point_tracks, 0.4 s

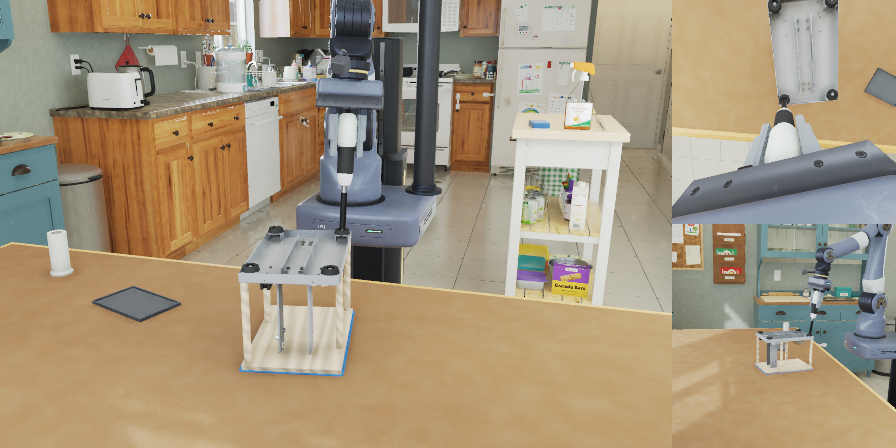R 18 -129 1087, -4 99 14, -99 -3 -10, 34. Base. Camera 484, 0 -96 -28
0: (348.5, 79.5, 1.071)
1: (360.5, 150.1, 1.090)
2: (329.9, 148.8, 1.084)
base: (0.000, 0.000, 0.000)

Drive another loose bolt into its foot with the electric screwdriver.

0: (345.1, 79.0, 1.053)
1: (349.2, 149.9, 1.077)
2: (337.7, 149.7, 1.077)
